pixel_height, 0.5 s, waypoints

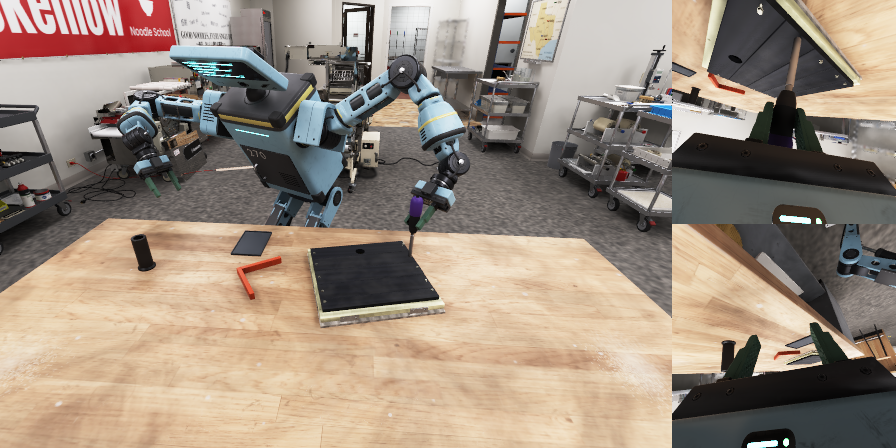R -601 480 1148, 51 79 -35, 56 0 83, 70. L 225 448 854, -59 63 -52, 66 0 -75, 29. Base. Camera 594, 0 47 88, 100 -1 0

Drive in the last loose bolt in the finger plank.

R167189115500500500500 L413223143501501501471 B500500500
